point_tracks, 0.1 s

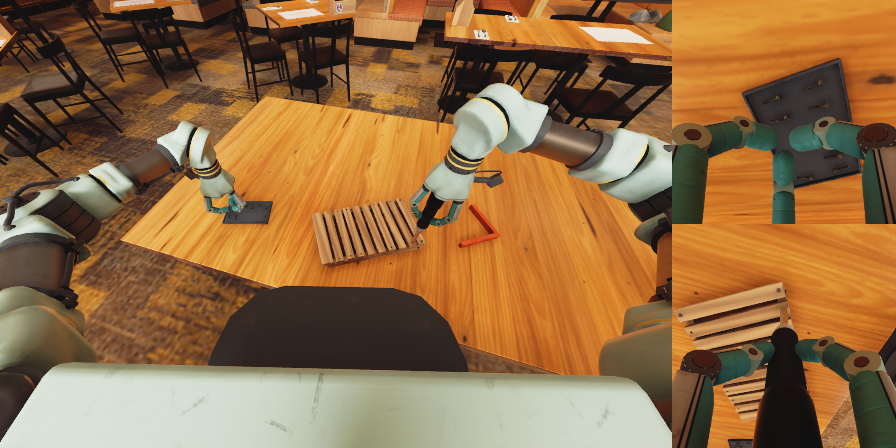R 223 -24 538, -5 58 81, -52 68 -52, 22, tips 0 -17 146, 17 10 146, -18 10 146. L -331 -49 712, 0 59 81, -17 -80 58, 12, tips 0 14 132, 12 -7 133, -12 -7 132. Base. Camera 593, 0 -59 -81
0: (451.2, 175.4, 0.441)
1: (430.5, 207.4, 0.549)
2: (425.1, 219.0, 0.527)
3: (0.000, -0.017, 0.146)
4: (0.017, 0.010, 0.146)
5: (-0.018, 0.010, 0.146)
10: (214.5, 179.4, 0.615)
11: (231.5, 203.8, 0.721)
12: (230.5, 211.4, 0.703)
13: (0.000, 0.014, 0.132)
14: (0.012, -0.007, 0.133)
15: (-0.012, -0.007, 0.132)
base: (0.000, 0.000, 0.000)

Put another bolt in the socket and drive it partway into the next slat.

0: (450.5, 176.6, 0.443)
1: (429.1, 210.2, 0.548)
2: (425.6, 217.8, 0.533)
3: (0.000, 0.000, 0.136)
4: (-0.010, -0.004, 0.129)
5: (0.010, -0.004, 0.128)
10: (214.7, 179.3, 0.615)
11: (231.6, 203.8, 0.722)
12: (230.7, 211.4, 0.703)
13: (0.000, 0.014, 0.133)
